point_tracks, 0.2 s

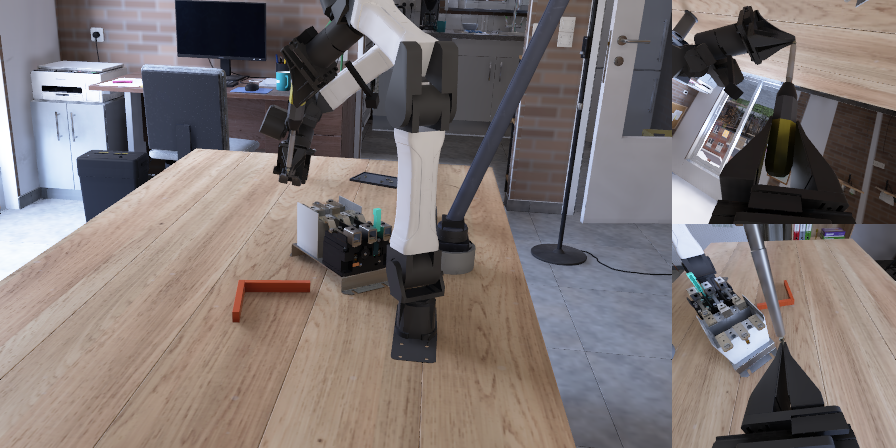R -101 -112 1472, -14 72 -68, -98 -20 -1, 1. L -66 -244 1359, -65 42 63, -43 47 -77, 30. Camera 1302, 3 -94 -33
0: (297.6, 134.9, 1.554)
1: (292.6, 171.5, 1.472)
2: (282.7, 169.5, 1.472)
10: (341.9, 64.4, 1.283)
11: (295.4, 103.2, 1.339)
12: (307.5, 94.6, 1.378)

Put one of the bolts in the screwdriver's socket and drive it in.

0: (297.6, 134.8, 1.553)
1: (292.2, 171.4, 1.472)
2: (283.0, 169.5, 1.472)
10: (341.8, 64.6, 1.283)
11: (296.6, 102.6, 1.344)
12: (306.3, 95.7, 1.374)
